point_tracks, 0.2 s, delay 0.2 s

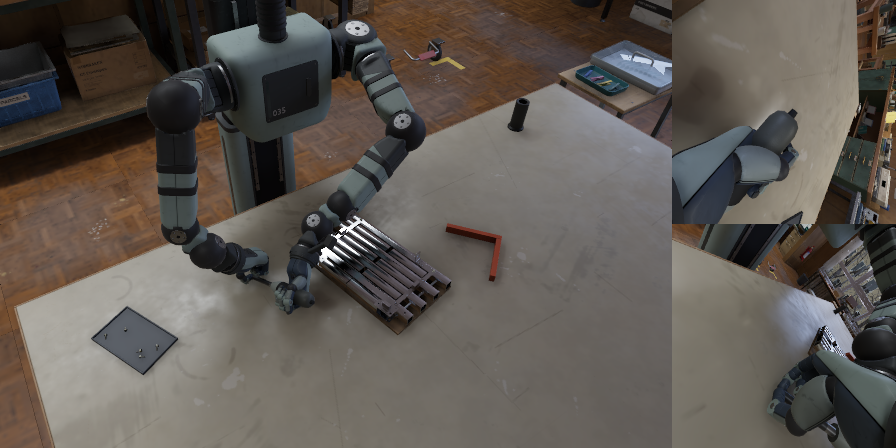R -185 123 1198, 4 73 68, 67 -52 52, 0, tips 16 33 91, 16 43 91, 6 37 54, -9 36 48. L -120 166 1063, -62 39 -68, -21 -92 -34, 0, tips 31 -55 85, 16 -28 62, 5 -27 61, -7 -24 58. Base. Camera 939, 1 -70 -71
0: (245.2, 240.1, 1.116)
1: (249.9, 280.1, 1.193)
2: (256.5, 275.0, 1.203)
3: (0.016, 0.033, 0.091)
4: (0.016, 0.043, 0.091)
5: (0.006, 0.037, 0.054)
6: (-0.009, 0.036, 0.048)
10: (313.7, 277.8, 1.145)
11: (274.1, 301.1, 1.060)
12: (276.5, 309.7, 1.067)
13: (0.031, -0.055, 0.085)
14: (0.016, -0.028, 0.062)
15: (0.005, -0.027, 0.061)
16: (-0.007, -0.024, 0.058)
base: (0.000, 0.000, 0.000)

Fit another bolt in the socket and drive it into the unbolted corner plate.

0: (245.8, 240.9, 1.115)
1: (250.6, 281.1, 1.191)
2: (257.3, 275.9, 1.202)
3: (0.014, 0.036, 0.089)
4: (0.017, 0.040, 0.089)
5: (0.006, 0.037, 0.053)
10: (311.4, 276.7, 1.149)
11: (271.8, 300.1, 1.064)
12: (274.3, 308.6, 1.071)
13: (0.028, -0.061, 0.082)
14: (0.017, -0.037, 0.045)
15: (0.005, -0.037, 0.047)
16: (-0.008, -0.035, 0.043)
